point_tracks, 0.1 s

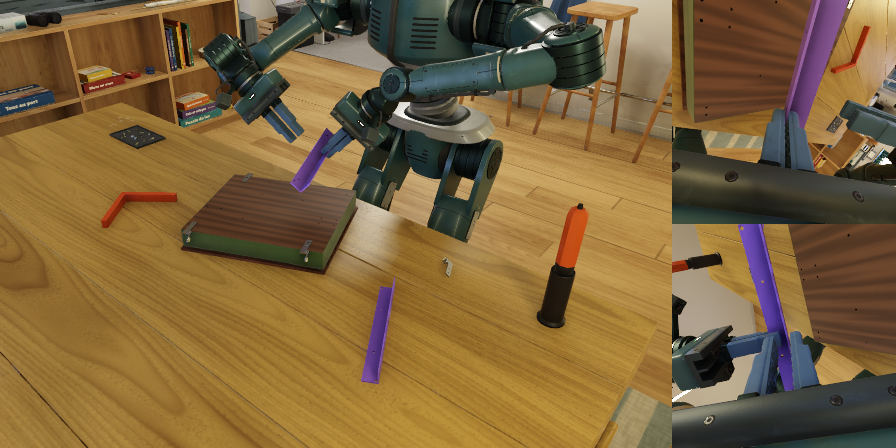R -86 -185 1145, 66 73 16, -66 48 58, 15. L -13 -153 1163, -64 50 59, -72 -66 -22, 2. Base. Camera 661, 0 -85 -52
0: (252.3, 86.6, 1.126)
1: (298.2, 127.2, 1.135)
2: (287.6, 136.9, 1.155)
10: (367.5, 113.1, 1.092)
11: (324.6, 145.2, 1.160)
12: (332.3, 152.5, 1.165)
base: (0.000, 0.000, 0.000)

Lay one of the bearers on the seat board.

0: (252.0, 86.6, 1.125)
1: (297.9, 127.2, 1.134)
2: (287.3, 136.9, 1.154)
10: (367.2, 109.6, 1.099)
11: (323.9, 140.0, 1.168)
12: (330.4, 147.3, 1.171)
